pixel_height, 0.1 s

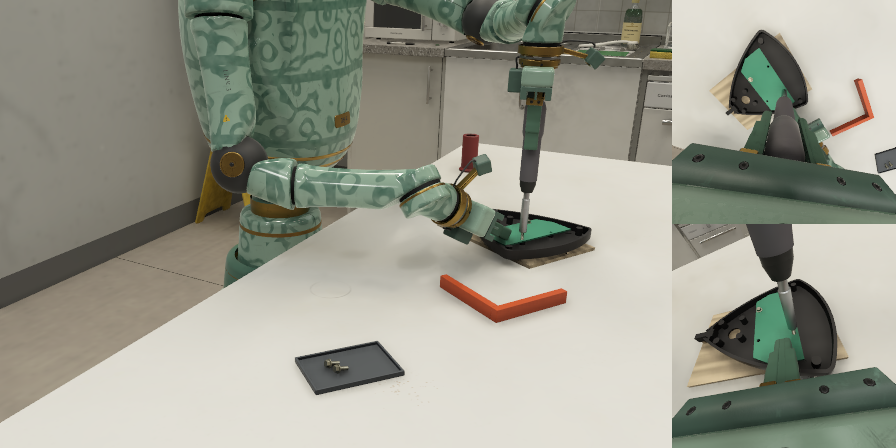R 286 419 1104, 75 49 44, 51 0 -86, 0. L 322 257 1108, -1 100 -1, -29 -1 -96, 34. Base. Camera 455, 0 34 94, 100 0 0

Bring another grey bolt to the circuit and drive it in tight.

R501232034500500501500 L531139197500500500490 B500500500
